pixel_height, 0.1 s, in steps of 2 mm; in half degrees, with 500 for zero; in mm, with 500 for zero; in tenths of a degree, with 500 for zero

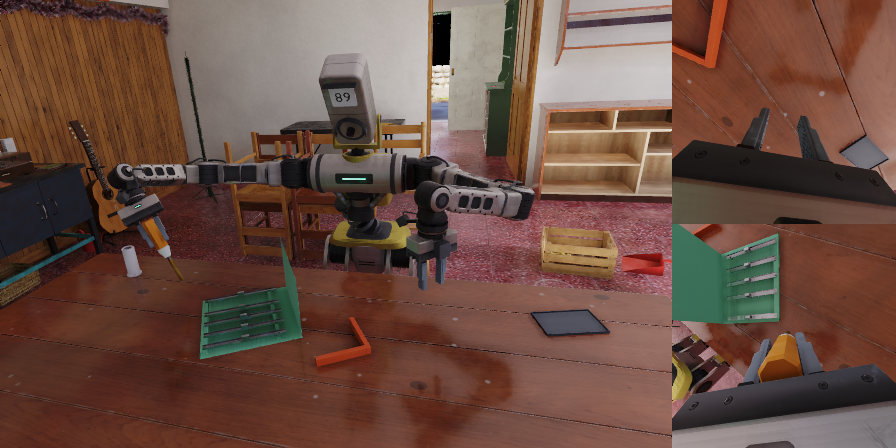R -540 460 1118, 43 85 -30, -86 28 -43, 33. L 192 507 880, 1 100 0, 88 -1 48, 40. Base. Camera 1417, -2 37 93, 100 6 0

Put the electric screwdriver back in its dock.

R149232485502518506490 L430280455 B500500500
